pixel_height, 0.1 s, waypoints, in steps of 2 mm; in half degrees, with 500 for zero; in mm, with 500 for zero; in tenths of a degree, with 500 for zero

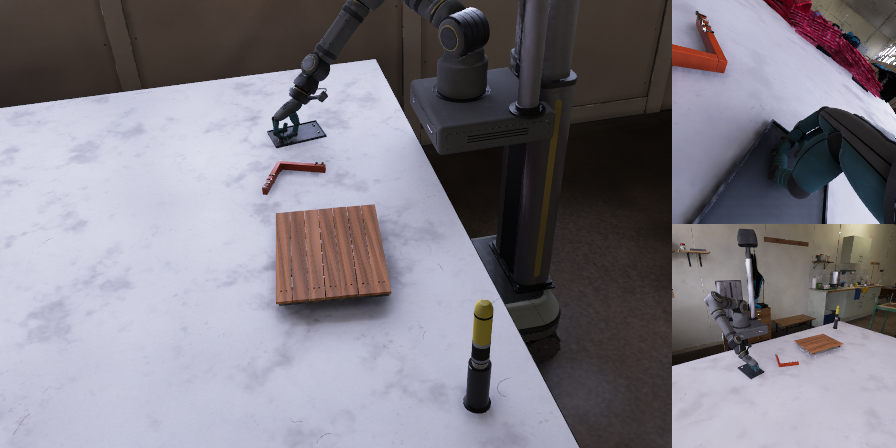R -205 1042 1820, 1 98 -22, -94 -7 -34, 0, tips 15 32 90, 16 43 92, 6 37 57. Base. Camera 1802, -4 59 80, 100 6 0

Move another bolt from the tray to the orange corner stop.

R286139381t501504498i500497498m500500497 B500500500
